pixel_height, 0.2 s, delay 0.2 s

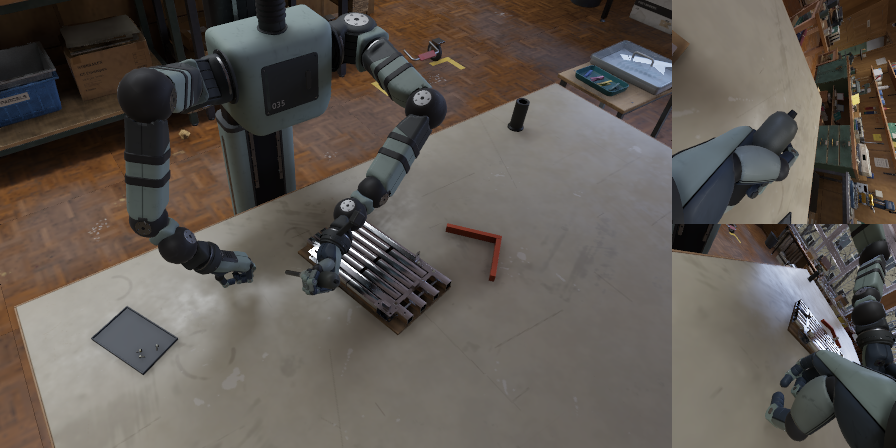R -204 913 718, 4 100 -5, 88 -1 47, 3, tips 15 28 90, 15 51 91, 5 36 61, -9 34 54. L -61 797 618, -75 -24 -61, -28 -73 63, 0, tips 31 -55 85, 16 -28 62, 5 -27 61, -7 -24 57. Base. Camera 939, 1 71 70, 100 -1 0

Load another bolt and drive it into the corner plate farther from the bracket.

R219294030501553499501t500499500i500501500m500500502r500500501 L298245196456507466500t497494497i501492482m500490485r499488489 B500500500
